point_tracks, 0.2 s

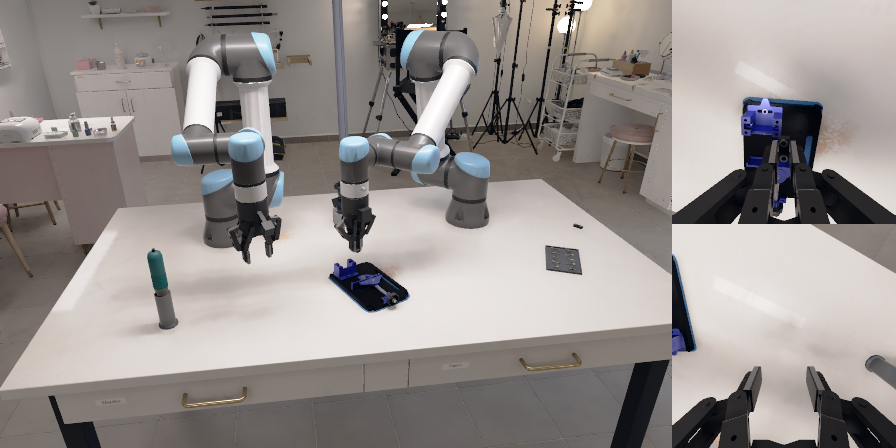R -196 70 1275, 3 90 44, -85 25 -46, 50. L 56 52 1436, 3 90 44, 82 -28 51, 12. Camera 785, -3 -90 -44
0: (251.7, 207.1, 1.222)
1: (269.5, 247.0, 1.291)
2: (243.6, 254.8, 1.259)
10: (354.0, 202.3, 1.383)
11: (359.2, 239.7, 1.443)
12: (350.2, 243.0, 1.428)

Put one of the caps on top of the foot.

0: (251.5, 207.3, 1.222)
1: (269.4, 247.1, 1.291)
2: (243.5, 254.9, 1.259)
10: (350.3, 206.6, 1.389)
11: (353.8, 244.4, 1.446)
12: (347.9, 246.2, 1.437)
